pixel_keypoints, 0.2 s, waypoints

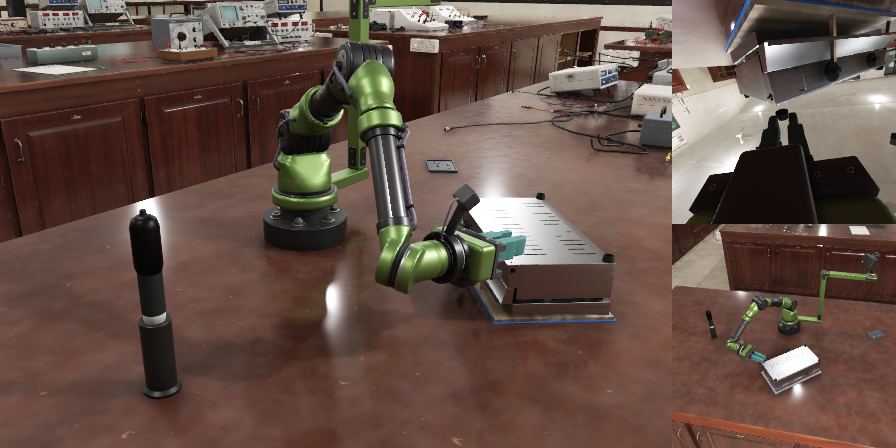R 255 28 924, 80 -11 59, -60 -29 75, 15. Camera 479, 0 -94 -35

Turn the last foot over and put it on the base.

R616547501681535503664525499
